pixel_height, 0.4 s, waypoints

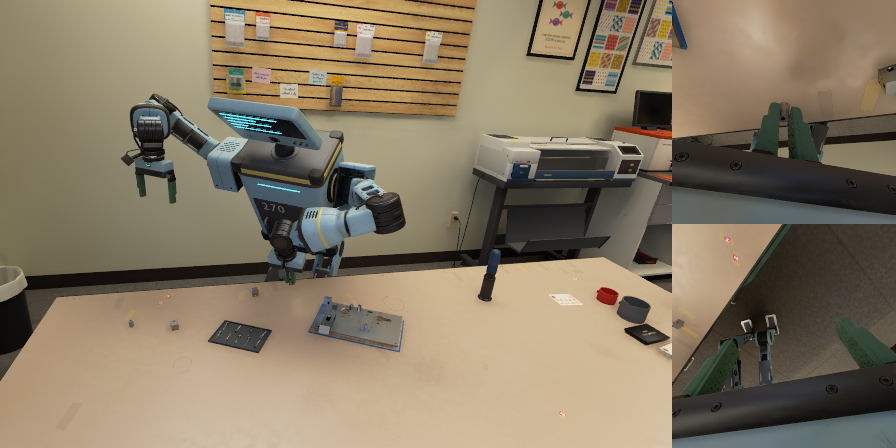R -548 440 1206, 0 100 0, -94 0 35, 110. L -102 673 1128, 9 93 35, -97 0 25, 11. Base. Camera 731, 3 38 92, 100 -7 0

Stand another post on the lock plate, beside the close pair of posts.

R157195291 L329290079500499499496 B500500500
